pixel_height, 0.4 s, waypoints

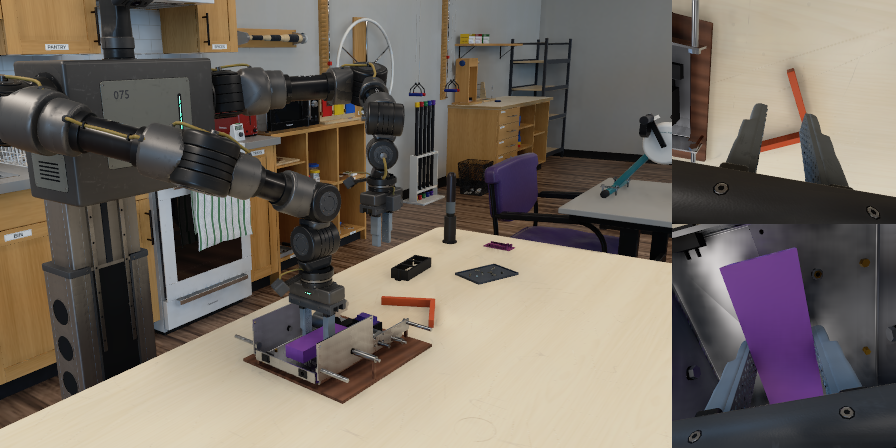R -46 555 1185, 0 100 1, -76 0 64, 46. L 102 431 1472, 0 100 0, 65 0 76, 30. Base. Camera 602, 0 26 97, 100 2 0

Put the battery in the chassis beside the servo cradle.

R316340044500500500490 L380238172 B500500500
